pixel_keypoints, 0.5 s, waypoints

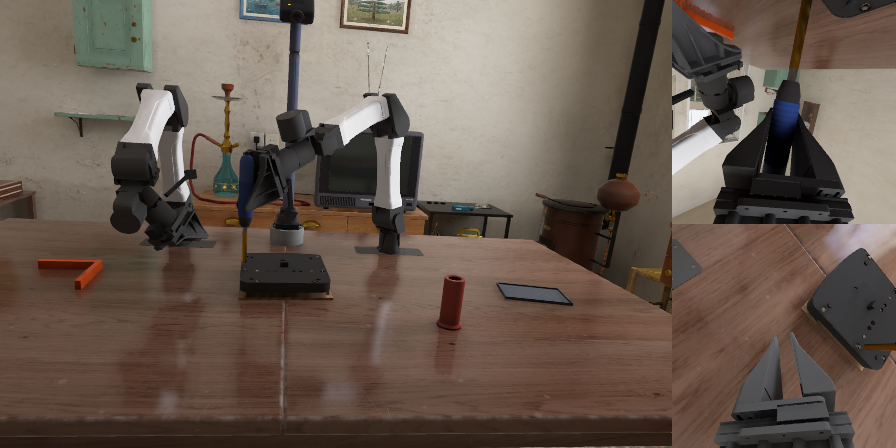R -317 26 1102, 49 68 55, 84 -21 -50, 18. L -190 -38 984, -68 49 -55, 70 22 -68, 30. Camera 386, 7 -97 -23

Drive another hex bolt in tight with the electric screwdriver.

R331461500360518500371513500 L452441504416481508405476501
